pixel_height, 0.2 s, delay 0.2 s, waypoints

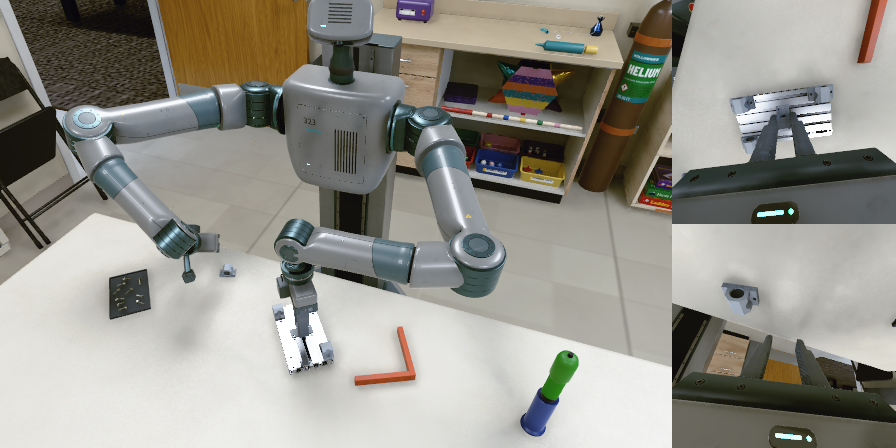R -354 851 956, -1 71 71, -100 0 -1, 44. L -74 849 678, 0 100 -1, 31 -1 -95, 23. Base. Camera 889, 0 63 78, 100 -1 0

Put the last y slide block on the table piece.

R207246039495492493500 L301324046500500500517 B500500500
